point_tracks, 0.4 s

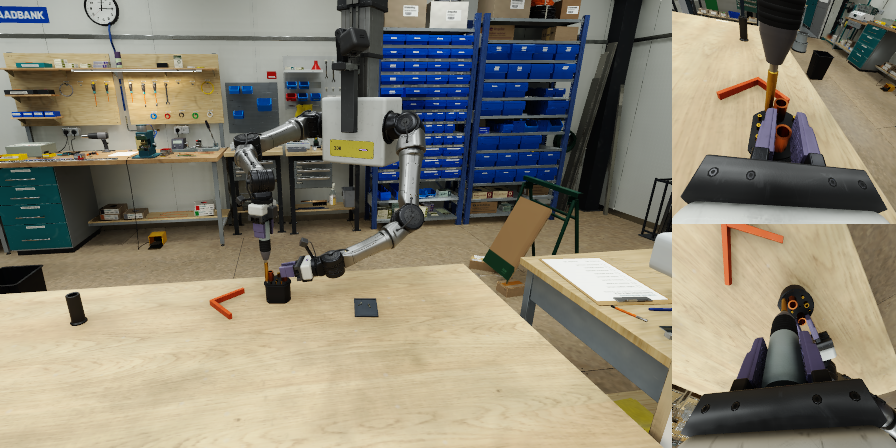R -240 27 1295, -1 95 32, 37 -29 88, 37. L -178 160 1354, -98 13 17, 12 -32 94, 20. Base. Camera 689, -1 -95 -32
0: (261.1, 196.0, 1.257)
1: (258.1, 233.8, 1.270)
2: (267.4, 228.4, 1.321)
10: (317.1, 265.0, 1.333)
11: (285.1, 266.6, 1.373)
12: (282.2, 271.5, 1.335)
base: (0.000, 0.000, 0.000)

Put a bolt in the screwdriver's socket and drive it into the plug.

0: (261.3, 199.3, 1.261)
1: (261.5, 235.1, 1.290)
2: (264.7, 233.2, 1.308)
10: (317.1, 265.0, 1.333)
11: (284.4, 267.8, 1.363)
12: (283.0, 270.2, 1.344)
